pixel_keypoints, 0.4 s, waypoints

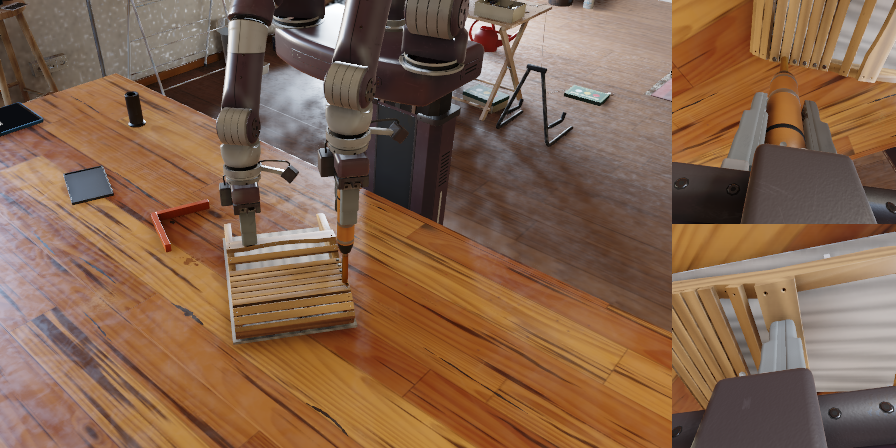R -167 27 1225, 2 89 45, -19 -44 88, 0. L 17 -23 1067, -2 81 58, -20 -57 80, 30. Base. Camera 825, 0 -81 -58

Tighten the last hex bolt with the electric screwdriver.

R407436502413526500413517504 L511387502507471498511490506 B500500500
